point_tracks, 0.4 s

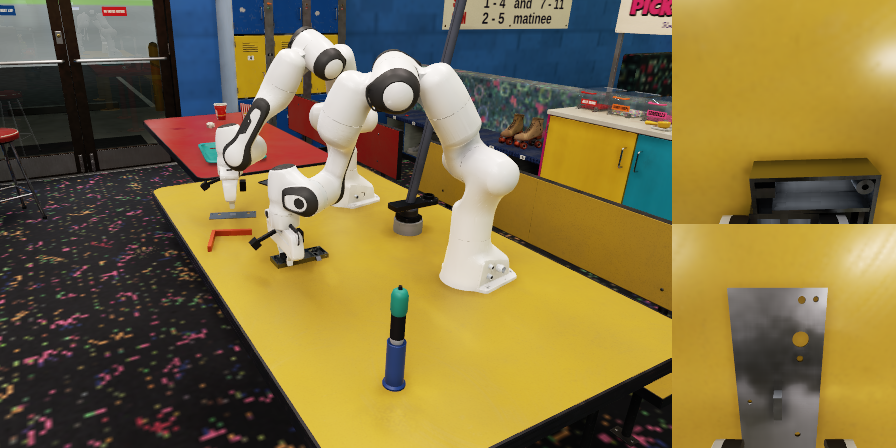R -379 -80 1893, -1 92 39, -15 -38 91, 44. L -149 100 1541, 0 92 40, -45 -36 82, 36. Camera 711, 1 -92 -39
0: (229.3, 169.6, 1.846)
1: (231.2, 204.2, 1.864)
2: (231.8, 198.2, 1.922)
10: (283.7, 219.6, 1.494)
11: (281.6, 252.9, 1.564)
12: (288.7, 260.6, 1.518)

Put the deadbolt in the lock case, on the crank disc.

0: (229.3, 169.6, 1.846)
1: (231.1, 204.2, 1.864)
2: (231.8, 198.2, 1.922)
10: (283.7, 219.6, 1.493)
11: (280.8, 251.9, 1.570)
12: (289.7, 261.6, 1.512)
